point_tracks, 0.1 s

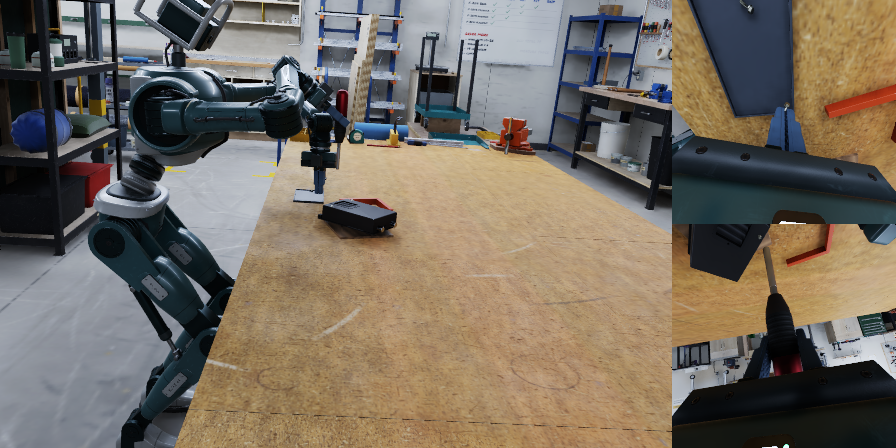R 20 -286 1681, 73 59 34, -19 -30 93, 33. L -54 -107 1913, -3 98 18, 96 8 -27, 2. Base. Camera 511, 6 -95 -30
0: (309.9, 91.3, 1.641)
1: (344.0, 121.5, 1.656)
2: (340.2, 118.7, 1.706)
10: (319.2, 150.9, 1.892)
11: (321.3, 189.3, 1.910)
12: (314.8, 188.8, 1.916)
base: (0.000, 0.000, 0.000)

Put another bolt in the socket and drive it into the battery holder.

0: (309.7, 90.9, 1.641)
1: (342.6, 120.2, 1.672)
2: (341.2, 119.2, 1.691)
10: (318.7, 148.7, 1.897)
11: (321.8, 187.0, 1.898)
12: (316.6, 187.1, 1.909)
